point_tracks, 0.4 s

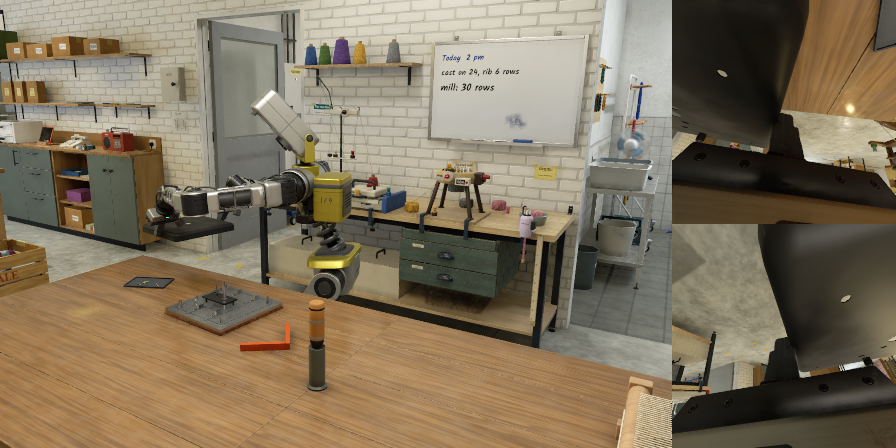R -488 -14 2271, -44 70 57, -69 15 -71, 0. L -686 33 2069, -41 69 60, -70 18 -69, 0. Base. Camera 666, 0 -97 -24
0: (228.8, 199.3, 2.202)
1: (221.6, 219.4, 2.278)
2: (217.6, 220.1, 2.264)
10: (163.4, 209.6, 1.997)
11: (154.2, 232.1, 2.062)
12: (159.1, 231.1, 2.076)
base: (0.000, 0.000, 0.000)

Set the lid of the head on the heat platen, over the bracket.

0: (228.0, 199.0, 2.194)
1: (219.5, 219.3, 2.266)
2: (215.5, 219.9, 2.252)
10: (165.6, 209.2, 1.999)
11: (157.3, 231.1, 2.068)
12: (162.2, 230.0, 2.081)
base: (-0.005, 0.000, -0.035)
